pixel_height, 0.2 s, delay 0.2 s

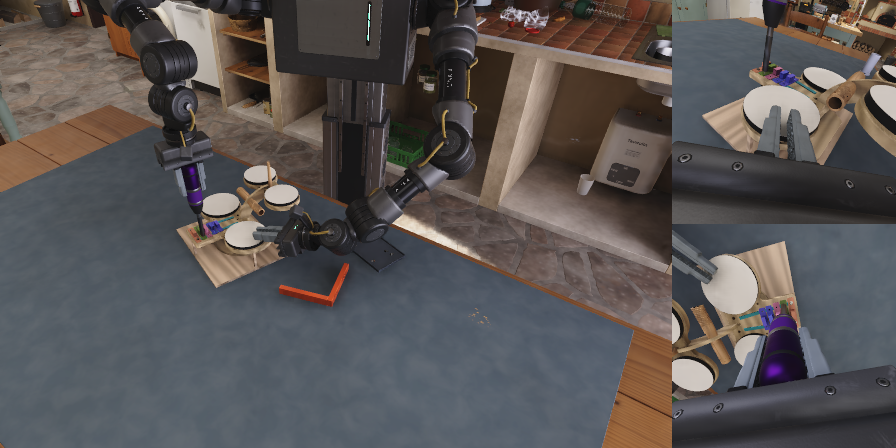R -328 605 899, 0 100 0, -82 0 -58, 35. L -183 733 888, -92 22 33, 34 0 94, 10. Camera 823, 0 62 78, 100 0 0

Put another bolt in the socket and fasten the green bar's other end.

R191187217500500500490 L259233087500500499501
